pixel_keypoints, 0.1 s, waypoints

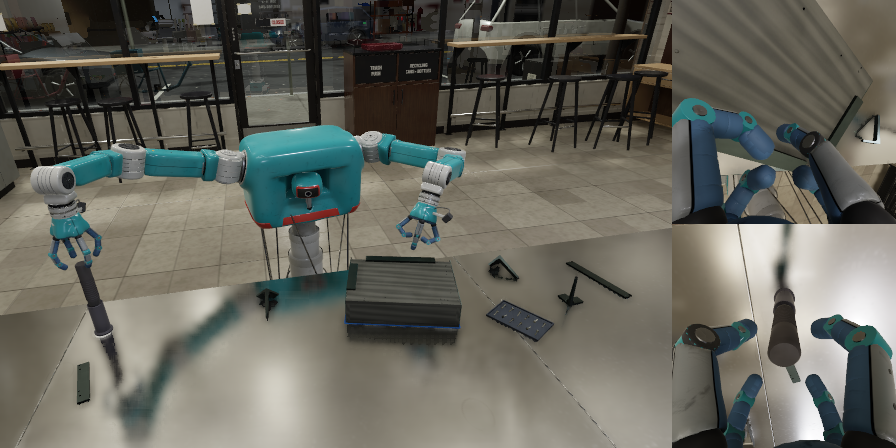R -656 89 1117, 2 89 45, 80 25 -55, 64, tips 0 -39 123, 39 0 123, 0 39 123, -39 0 123. L 226 63 1268, -29 95 9, -17 4 -98, 6, tips 0 0 123, 19 0 91, 0 -19 91, -19 0 91. Base. Camera 793, -3 -89 -45

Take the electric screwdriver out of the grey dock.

R235505513241559514258575511t500500500i500500500m500500500r500500500 L589472500576531497576530504t500501500i500500501m500500500r499500501 B500500500
